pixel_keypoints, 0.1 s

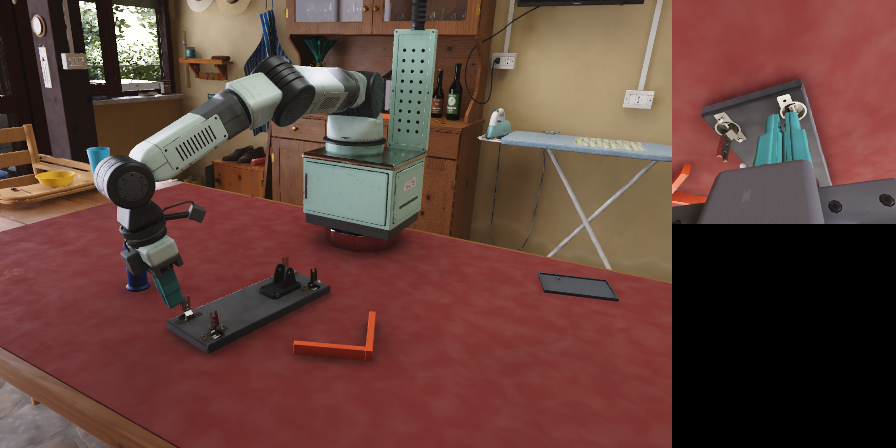R -284 127 857, 17 86 48, -67 -26 69, 4. Camera 1240, 2 -94 -33

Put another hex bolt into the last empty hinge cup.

R337514507361602511355597506
